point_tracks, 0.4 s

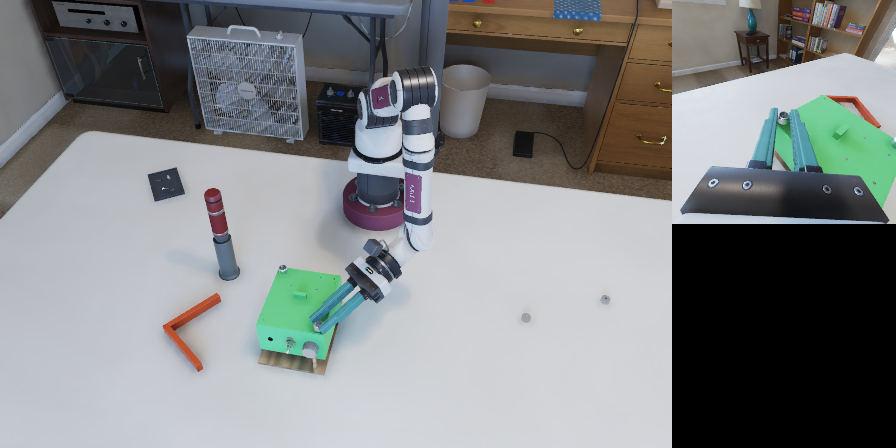R -28 179 1149, -75 64 -16, -59 -53 61, 17. Camera 1787, -3 -73 -68
0: (368.3, 277.6, 1.168)
1: (325.7, 327.4, 1.137)
2: (313.9, 314.6, 1.160)

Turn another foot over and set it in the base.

0: (368.3, 279.0, 1.171)
1: (324.8, 327.8, 1.142)
2: (314.9, 317.0, 1.161)
